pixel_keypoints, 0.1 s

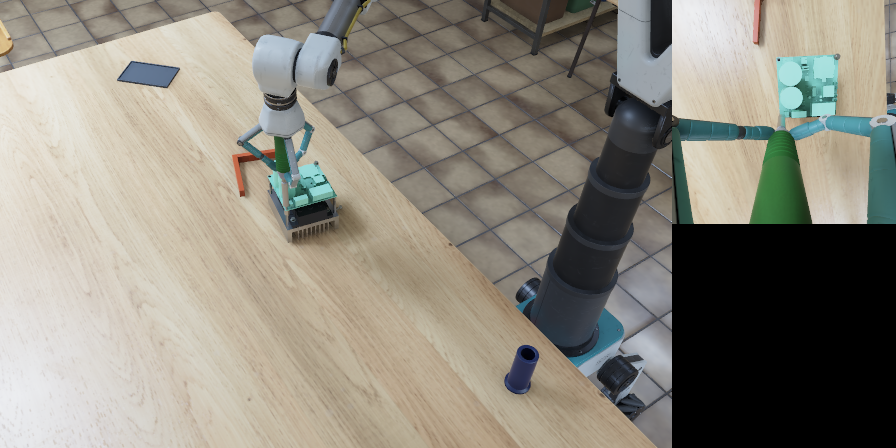R -101 -91 1430, 0 65 76, 98 14 -11, 21, tips 0 -18 165, 13 6 165, -16 8 166. Base. Camera 1141, 1 -69 -72

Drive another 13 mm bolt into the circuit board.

R446365499444430499455433500t500517491i485491487m522484482 B500500500
